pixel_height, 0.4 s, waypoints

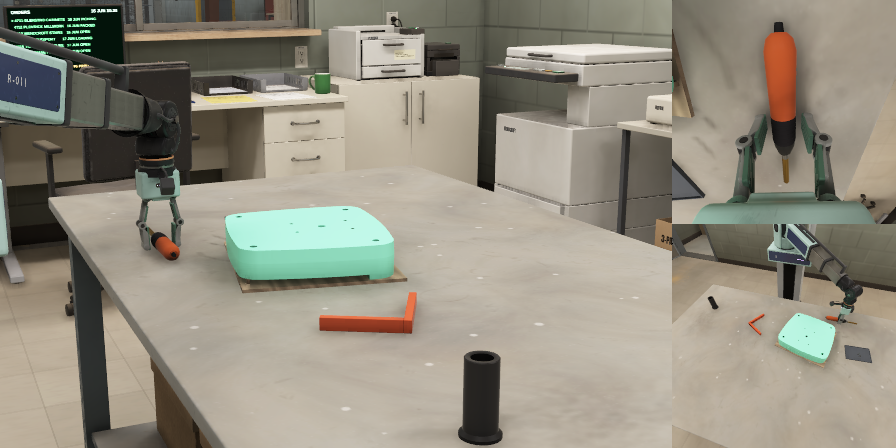R -334 453 1776, 0 100 0, -92 0 -39, 45. Base. Camera 473, 0 23 97, 100 1 0

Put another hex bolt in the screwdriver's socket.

R162222051500496500503
